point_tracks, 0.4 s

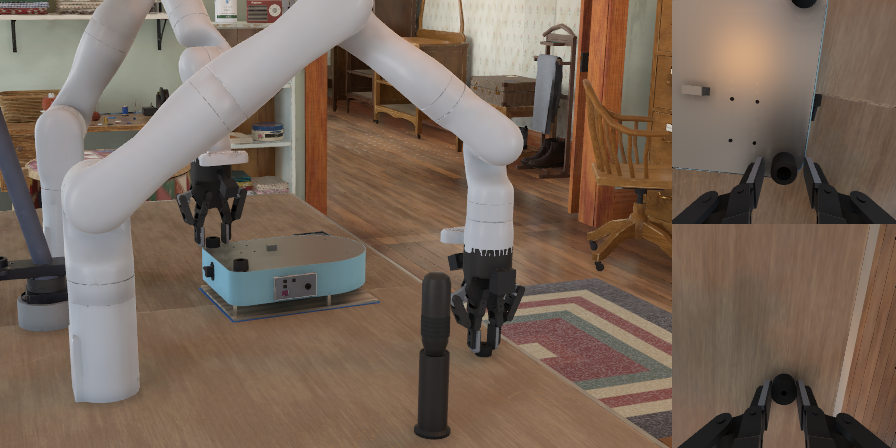R 233 174 1539, -1 97 24, 90 -10 42, 26. L -231 15 1840, 0 97 23, -87 11 -48, 42. Camera 565, 1 -97 -24
0: (486.5, 260.0, 1.511)
1: (470.8, 335.7, 1.529)
2: (495.4, 331.5, 1.549)
10: (210.2, 168.2, 1.812)
11: (196.5, 233.2, 1.825)
12: (227.1, 229.3, 1.855)

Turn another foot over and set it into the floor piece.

0: (486.7, 254.2, 1.508)
1: (472.1, 329.9, 1.528)
2: (494.7, 326.1, 1.546)
10: (210.1, 162.9, 1.809)
11: (196.3, 228.0, 1.822)
12: (227.0, 224.2, 1.852)
